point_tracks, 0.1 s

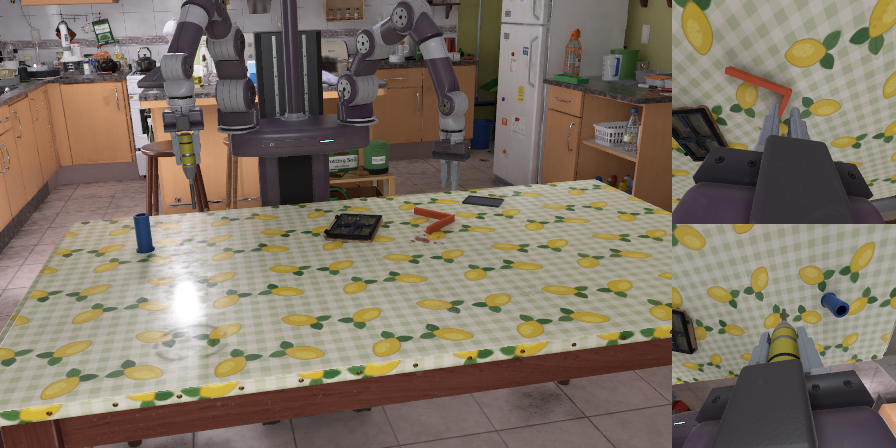R -369 -163 1592, 5 95 32, -98 10 -16, 36. L 322 -113 1796, 3 94 33, 87 14 -48, 17. Base. Camera 602, -3 -94 -33
0: (181.3, 109.8, 1.554)
1: (198.7, 156.9, 1.597)
2: (175.7, 158.9, 1.588)
10: (450.7, 140.8, 1.756)
11: (455.4, 183.5, 1.787)
12: (443.1, 182.1, 1.805)
base: (0.000, 0.000, 0.000)

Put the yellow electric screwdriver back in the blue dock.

0: (159.1, 108.3, 1.551)
1: (174.7, 155.9, 1.594)
2: (155.4, 157.3, 1.586)
10: (450.7, 140.8, 1.757)
11: (455.5, 183.6, 1.787)
12: (443.1, 182.1, 1.805)
